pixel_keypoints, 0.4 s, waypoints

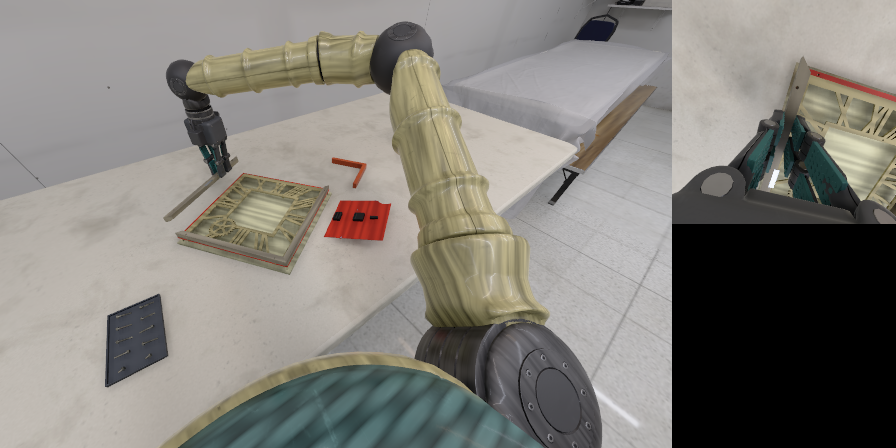R -344 -168 744, 0 71 70, 95 21 -22, 12. Base. Head -37 45. Camera 1262, 0 -71 -71

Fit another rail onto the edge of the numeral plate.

R375375532386428527391430531 B500500500
